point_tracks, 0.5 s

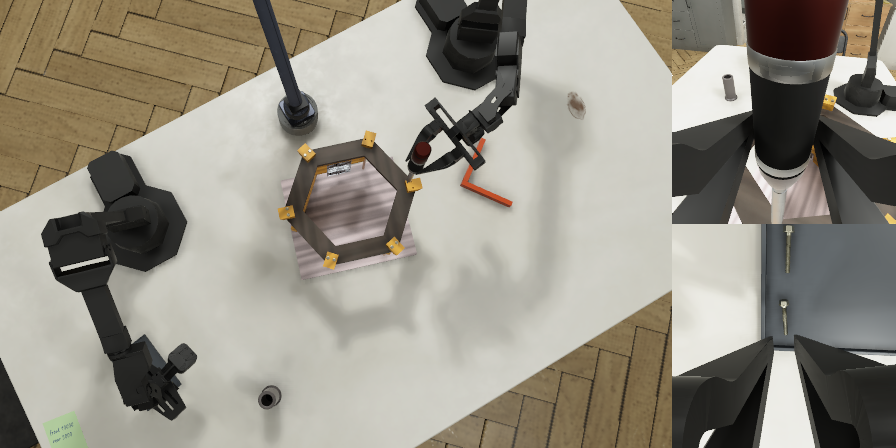R -381 363 1323, 0 18 98, -71 -69 13, 12. L 150 -112 1097, -78 60 20, -58 -80 16, 30. Camera 1414, 0 -19 -98
0: (149.9, 388.5, 1.205)
1: (171.1, 388.7, 1.321)
2: (161.6, 378.4, 1.325)
10: (467.6, 122.6, 1.073)
11: (407.1, 152.8, 1.101)
12: (423.0, 173.6, 1.093)

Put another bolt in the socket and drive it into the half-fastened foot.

0: (149.7, 388.5, 1.215)
1: (170.5, 388.3, 1.332)
2: (161.0, 378.2, 1.335)
10: (469.5, 123.2, 1.083)
11: (410.1, 153.9, 1.110)
12: (424.5, 172.7, 1.103)
